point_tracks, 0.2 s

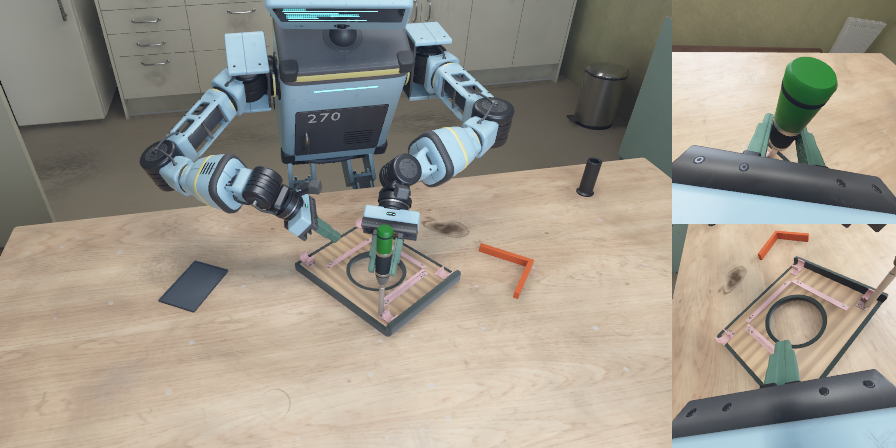R -4 28 1232, 73 50 46, 9 60 -80, 0. L 92 87 1059, -21 93 -32, -97 -14 21, 31. Base. Camera 876, -1 -80 -60
0: (293.2, 208.2, 1.177)
1: (332.8, 232.4, 1.240)
2: (333.5, 237.7, 1.224)
10: (391.9, 211.2, 1.098)
11: (368.9, 264.9, 1.065)
12: (394.2, 269.0, 1.054)
base: (0.000, 0.000, 0.000)

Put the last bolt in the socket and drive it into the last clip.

0: (293.2, 208.2, 1.177)
1: (332.7, 232.4, 1.240)
2: (333.5, 237.7, 1.224)
10: (392.5, 210.4, 1.096)
11: (377.0, 265.3, 1.060)
12: (387.0, 267.0, 1.056)
